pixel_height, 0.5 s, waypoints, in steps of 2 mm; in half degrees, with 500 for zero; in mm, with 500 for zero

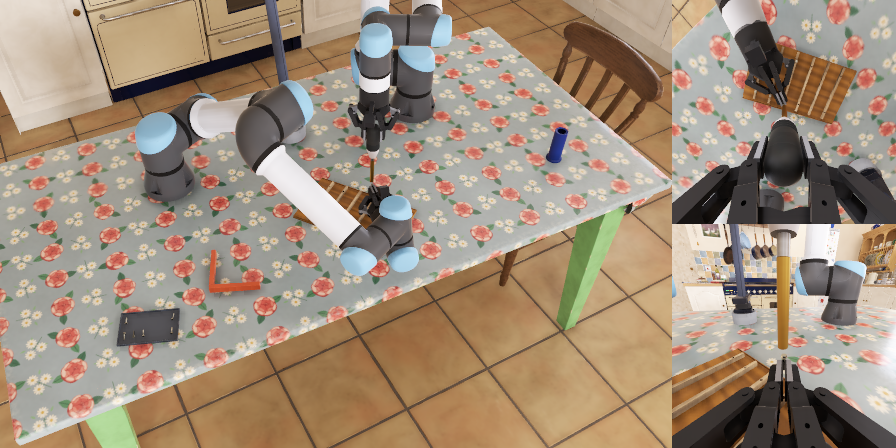R 90 1318 1339, -22 12 97, 97 -1 23, 2. L 83 1119 1364, 1 100 -1, -99 1 17, 36. Camera 2151, -1 73 68, 100 1 0

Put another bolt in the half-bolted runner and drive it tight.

R373192417500500500498 L373133513500500500491
